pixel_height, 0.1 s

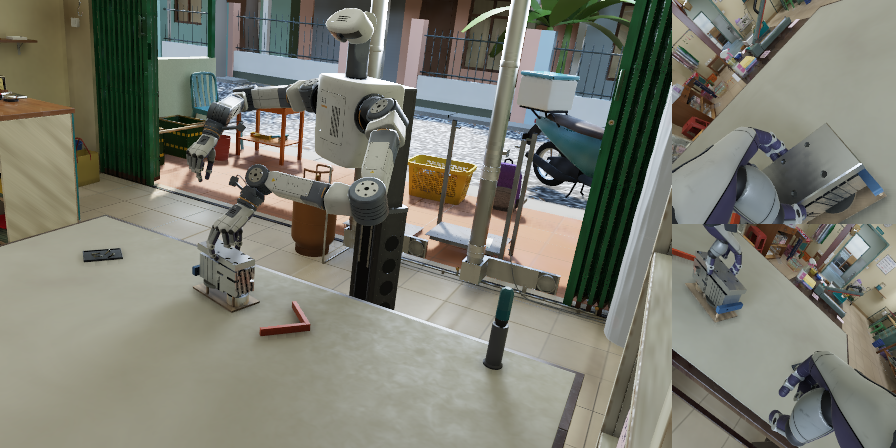R -397 546 1887, 0 100 0, -42 0 -91, 9, tips 15 30 124, 15 65 125, 6 44 74, -10 40 66, -21 39 59. L -251 641 1495, 1 100 1, 70 -1 72, 60, tips 16 -10 124, 24 -85 125, 7 -85 125, -10 -43 56, -22 -42 51. Base. Camera 778, 3 34 94, 100 -9 0

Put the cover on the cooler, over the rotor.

R203176232500500500499t500500500i500500500m500500499r500500499l500500500 L225251135500500500485t503460490i498520497m499520495r500500500l500500500 B500500500
